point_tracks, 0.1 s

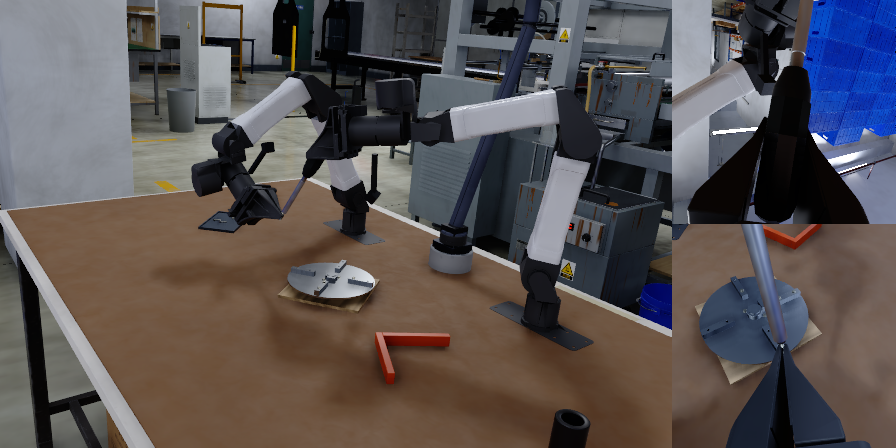R -121 -21 1305, 51 72 -47, -66 -1 -75, 1. L -42 -139 1232, -90 -5 44, -44 22 -87, 29. Camera 531, 6 -95 -31
0: (252.7, 174.3, 1.361)
1: (281.8, 213.1, 1.313)
2: (274.4, 212.8, 1.297)
10: (369.0, 153.2, 1.179)
11: (308.1, 155.0, 1.210)
12: (319.5, 152.0, 1.253)

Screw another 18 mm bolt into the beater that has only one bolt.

0: (253.4, 173.2, 1.360)
1: (281.7, 212.8, 1.313)
2: (274.8, 212.6, 1.298)
10: (369.0, 153.2, 1.179)
11: (309.5, 154.6, 1.215)
12: (318.4, 152.3, 1.248)
